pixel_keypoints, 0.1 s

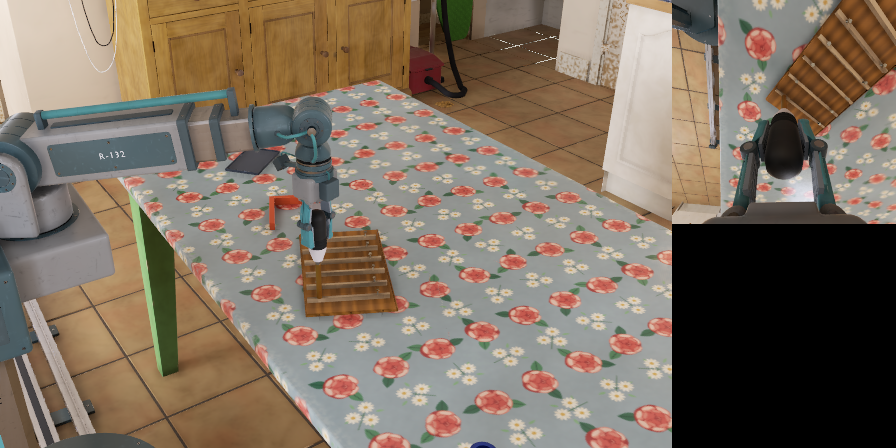R -36 20 1480, 2 87 50, 69 -37 62, 36. Base. Camera 914, -2 -87 -50

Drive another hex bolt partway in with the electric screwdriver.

R479437504473528507489516501
